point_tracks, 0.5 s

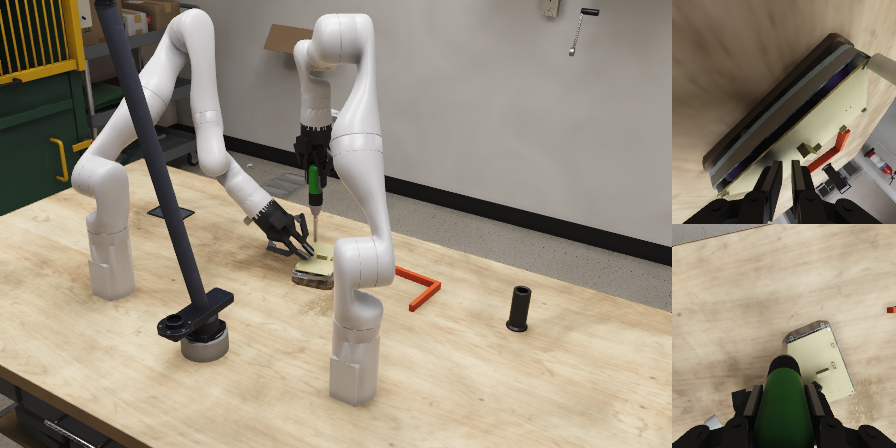R -51 -117 1785, -2 88 48, 74 33 -58, 36. L -80 67 1770, 70 71 11, 67 -70 25, 13. Camera 917, 2 -89 -45
0: (315.0, 131.3, 1.728)
1: (306.8, 173.0, 1.801)
2: (322.8, 179.6, 1.769)
10: (268.7, 215.5, 1.757)
11: (307.3, 245.1, 1.774)
12: (298.3, 254.4, 1.765)

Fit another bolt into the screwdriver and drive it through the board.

0: (315.2, 134.9, 1.732)
1: (308.0, 177.2, 1.802)
2: (321.2, 182.6, 1.775)
10: (269.0, 216.4, 1.760)
11: (307.3, 246.1, 1.777)
12: (298.5, 255.2, 1.769)
